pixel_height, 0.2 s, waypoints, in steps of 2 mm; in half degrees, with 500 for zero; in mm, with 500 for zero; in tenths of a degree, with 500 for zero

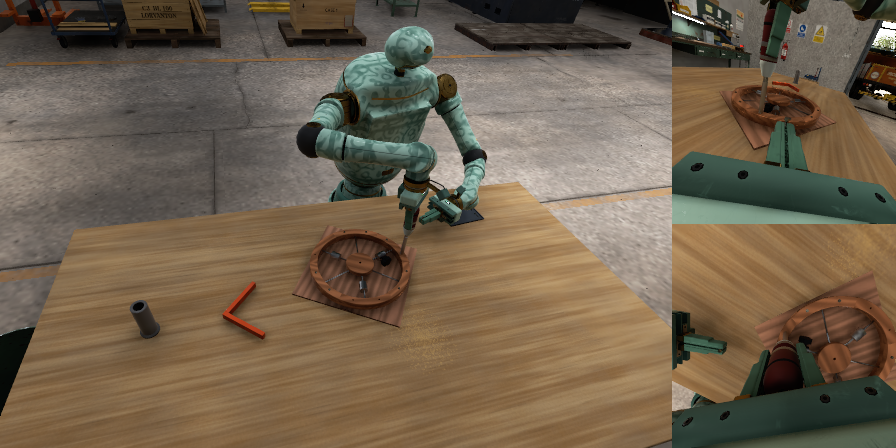R 266 694 806, 9 99 -5, -50 0 -86, 35. L 345 786 923, -83 9 -56, -56 0 83, 2. Base. Camera 1631, 4 66 75, 100 -6 0

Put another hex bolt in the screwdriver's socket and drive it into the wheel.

R410221467500500500490 L423219423500500500498
